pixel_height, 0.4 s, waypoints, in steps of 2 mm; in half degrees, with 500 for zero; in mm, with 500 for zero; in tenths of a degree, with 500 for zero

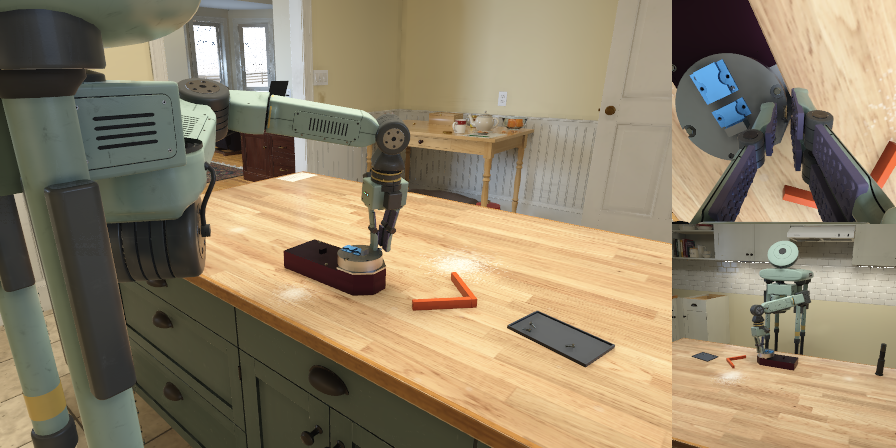R 93 365 960, -6 99 15, 92 0 39, 12. Base. Camera 1222, 0 32 95, 100 1 0

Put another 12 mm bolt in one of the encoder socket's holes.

R379240429531502513500 B500500500
